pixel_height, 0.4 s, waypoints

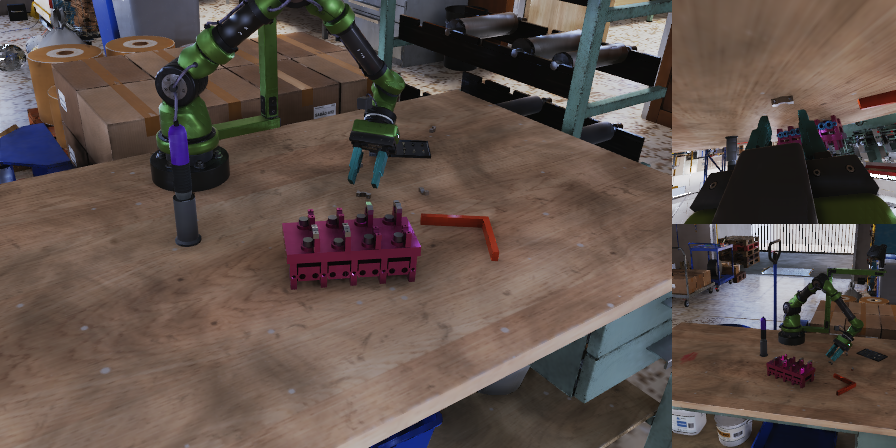R 72 590 1232, -24 71 -67, 94 0 -33, 40. Camera 631, 1 49 87, 100 -2 0

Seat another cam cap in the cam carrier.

R363187020500500500500
